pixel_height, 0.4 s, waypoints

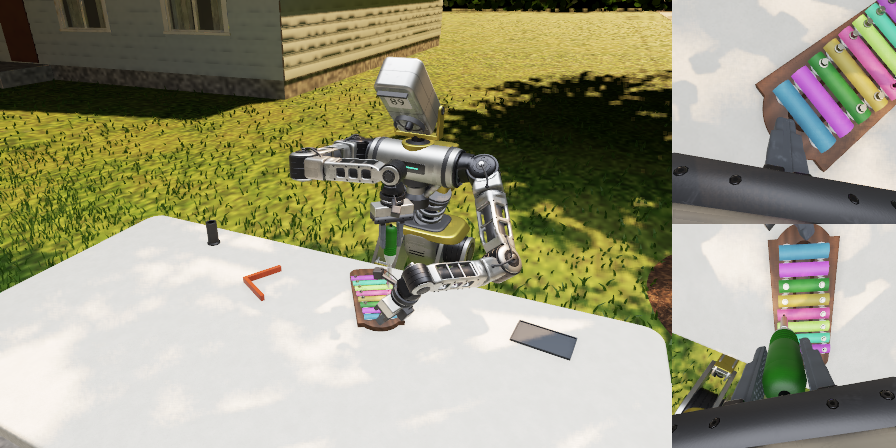R 143 650 1237, 0 100 -1, -97 0 -24, 36. L 108 805 1087, -37 84 38, 72 0 69, 0. Base. Camera 835, -1 43 90, 100 2 0

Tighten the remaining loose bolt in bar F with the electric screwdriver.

R390242186501467500490 L381320026500500499500 B500500500
